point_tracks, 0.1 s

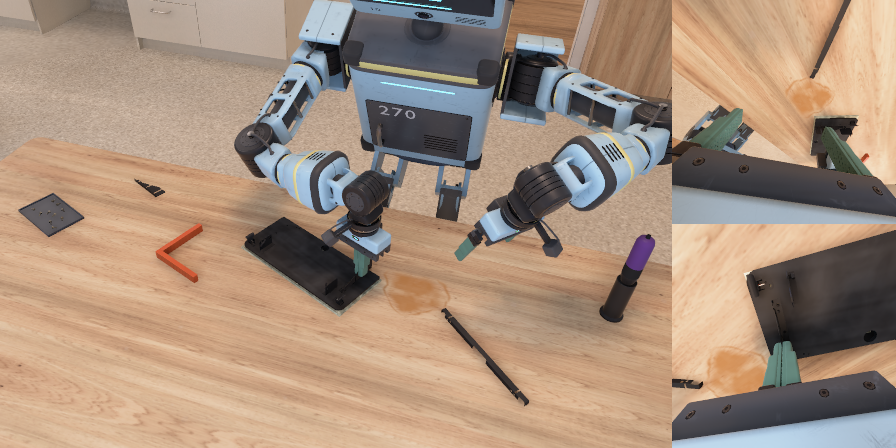R 55 98 1267, -1 76 65, -74 -45 51, 0. L 291 40 1136, -24 46 86, -87 29 -40, 110. Base. Camera 942, 1 -76 -65
0: (362.6, 226.4, 1.190)
1: (363.7, 270.3, 1.262)
2: (356.8, 265.9, 1.273)
10: (515.0, 214.3, 1.033)
11: (458.0, 253.7, 1.110)
12: (509.3, 233.5, 1.161)
base: (0.000, 0.000, 0.000)

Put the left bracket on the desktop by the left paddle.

0: (362.9, 228.1, 1.191)
1: (364.0, 271.9, 1.264)
2: (357.0, 267.4, 1.274)
10: (515.0, 214.2, 1.033)
11: (457.9, 253.6, 1.110)
12: (509.3, 233.4, 1.162)
